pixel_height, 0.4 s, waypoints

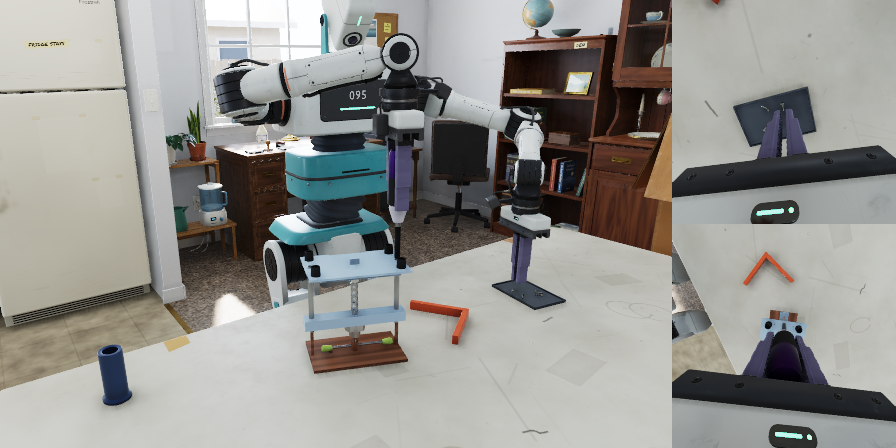R 109 238 916, 0 100 0, 19 0 -98, 37. L 440 500 1167, 0 100 0, -30 0 96, 8. Base. Camera 542, -1 29 96, 100 2 0

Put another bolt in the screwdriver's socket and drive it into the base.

R397203297501500501490 L518276042500500500510 B500500500
